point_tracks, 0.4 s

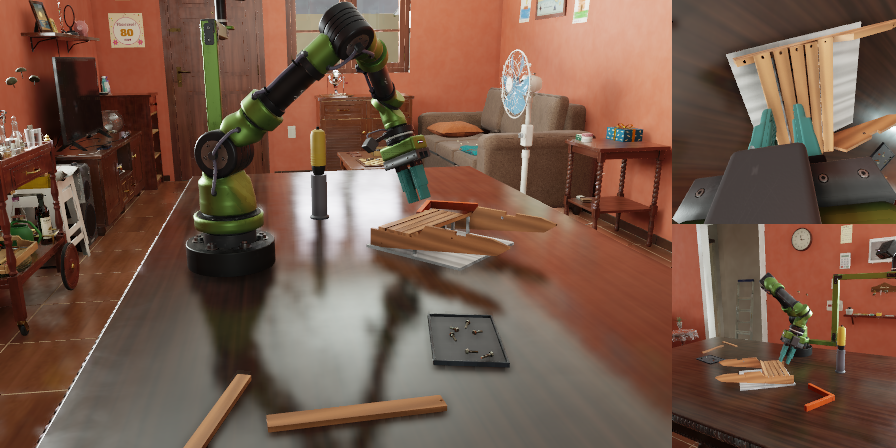R 180 -63 1311, 30 95 -1, 67 -22 -71, 23. Camera 382, -2 -96 -27
0: (400.5, 142.2, 1.313)
1: (409.8, 196.8, 1.327)
2: (424.8, 191.9, 1.296)

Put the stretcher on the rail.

0: (399.8, 142.3, 1.299)
1: (406.8, 198.2, 1.318)
2: (426.3, 191.9, 1.278)
